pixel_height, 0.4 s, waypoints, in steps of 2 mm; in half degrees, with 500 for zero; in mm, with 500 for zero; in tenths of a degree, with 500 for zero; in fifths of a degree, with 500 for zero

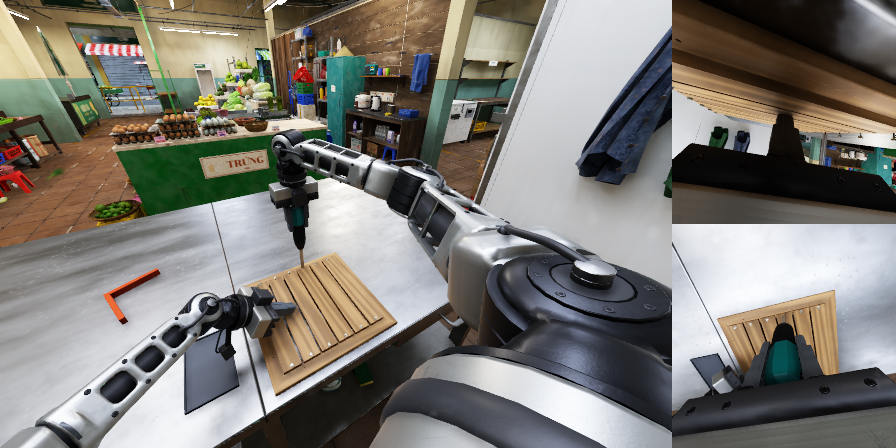R -103 336 520, 0 100 1, 87 0 50, 32. L -117 486 366, 62 60 51, -64 0 77, 0. Base. Head -47 33. Camera 1285, 0 54 84, 100 0 0

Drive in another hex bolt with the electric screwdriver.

R297225471500500500468 L288308398499500501501 B500500500 E501500
